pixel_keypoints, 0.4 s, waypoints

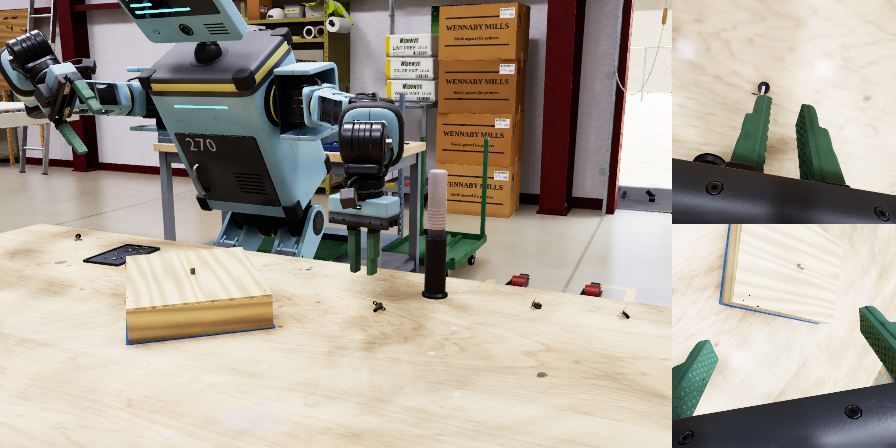R -482 -185 1309, 62 76 -20, 49 -56 -67, 110. L 47 71 1145, 1 97 22, -85 -11 52, 21. Base. Camera 1168, -1 -97 -22

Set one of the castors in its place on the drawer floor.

R219290500 L537498506526597506547603505
